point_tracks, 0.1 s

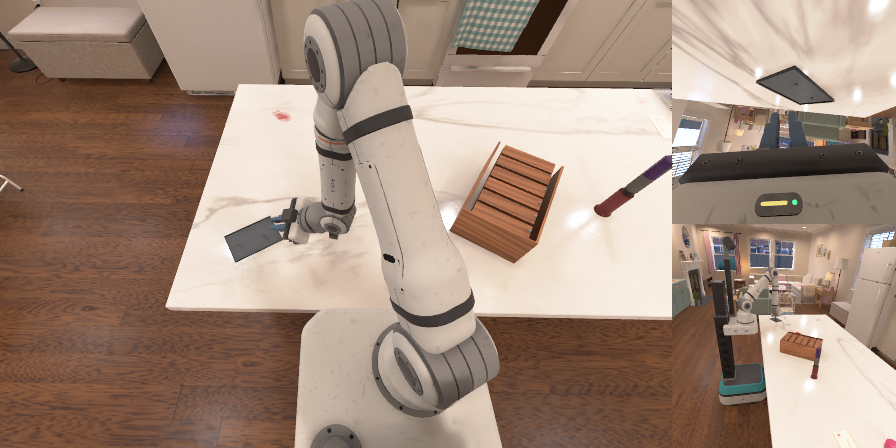R -166 0 802, -76 9 64, -17 93 -33, 12. Base. Head 0 58. Camera 759, 0 -53 -85
0: (305.1, 218.8, 0.725)
1: (276.0, 217.7, 0.807)
2: (273.3, 228.5, 0.797)
base: (0.000, 0.000, 0.000)
head: (0.001, 1.010)

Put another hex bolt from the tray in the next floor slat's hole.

0: (289.5, 224.6, 0.731)
1: (261.8, 223.5, 0.812)
2: (258.2, 234.0, 0.800)
